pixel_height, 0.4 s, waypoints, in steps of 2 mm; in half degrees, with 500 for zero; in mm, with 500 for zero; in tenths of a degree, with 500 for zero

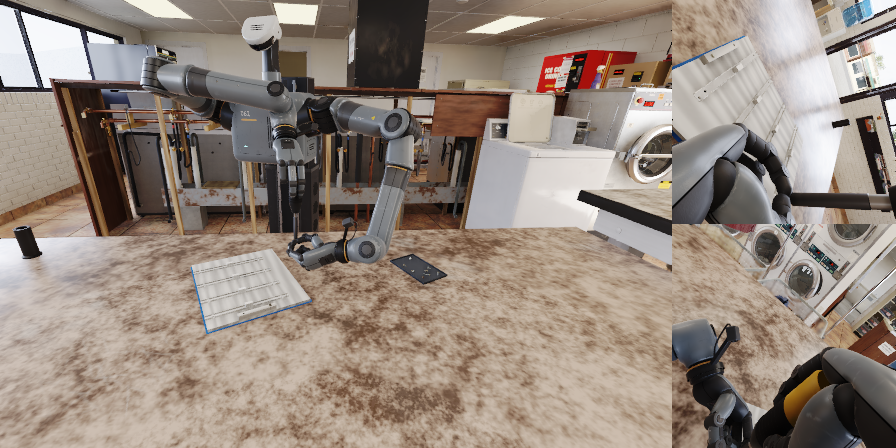R -102 236 797, 2 100 -4, 23 -4 -97, 27, tips 17 27 123, 26 70 125, 6 70 124, -14 42 56. L -108 386 794, -66 -9 74, 67 -51 54, 0, tips 17 -39 107, 24 -51 109, 6 -44 70, -13 -41 62. Base. Camera 1245, 1 38 92, 100 -2 0

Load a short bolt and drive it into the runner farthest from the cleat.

R294189505500494500485t504533486i500483496m499483493r500500500 L294240430t501499500i500503498m500500500r500500500
